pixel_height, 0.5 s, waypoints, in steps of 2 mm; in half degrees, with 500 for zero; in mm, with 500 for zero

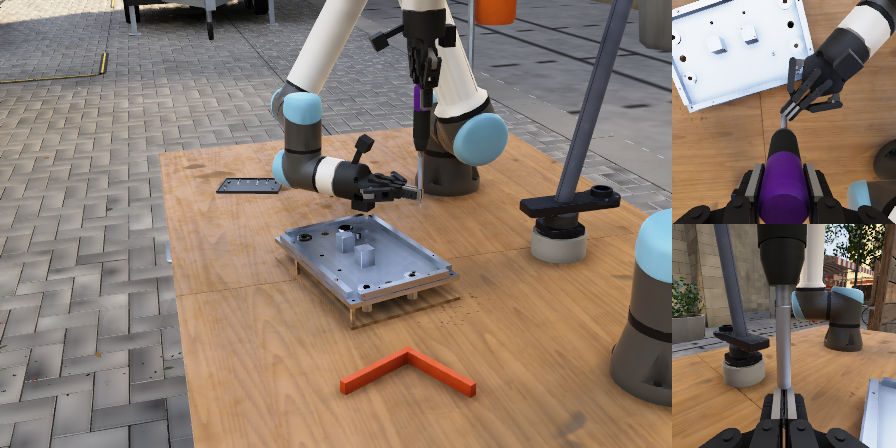R 121 520 1419, 86 3 -52, -52 0 -86, 2. L 145 329 1408, 0 100 0, -18 0 98, 31. Camera 1393, -1 38 93, 100 4 0

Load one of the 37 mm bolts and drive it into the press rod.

R409191436499500500515 L423093532500500500469
